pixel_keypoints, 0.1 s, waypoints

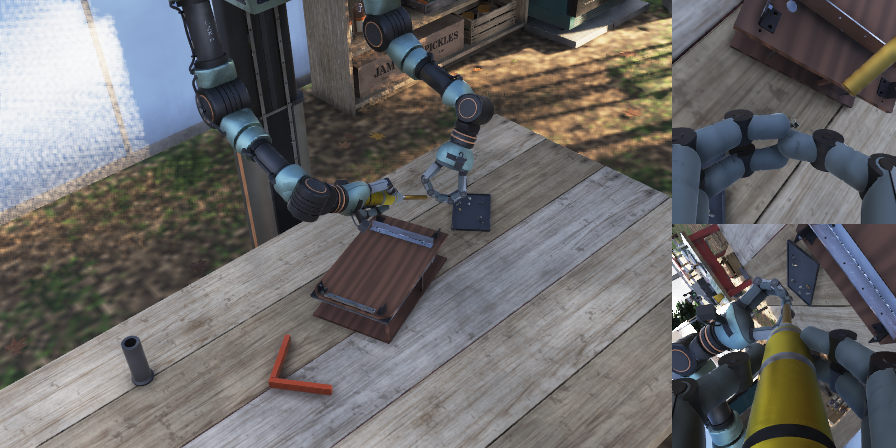R 113 -59 1722, 71 -4 70, -54 60 59, 23, tips 0 -20 145, 12 20 146, -12 22 146. L 246 -56 1862, -33 90 29, -94 -34 -3, 0, tips 0 5 128, 12 -5 130, -12 -4 130. Base. Camera 2012, -8 -77 -63

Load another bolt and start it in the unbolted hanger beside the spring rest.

R513461501554454504545466499t500525488i500480492m500479492 L618396499594462498602466499t500499500i500502499m500502499 B499500500
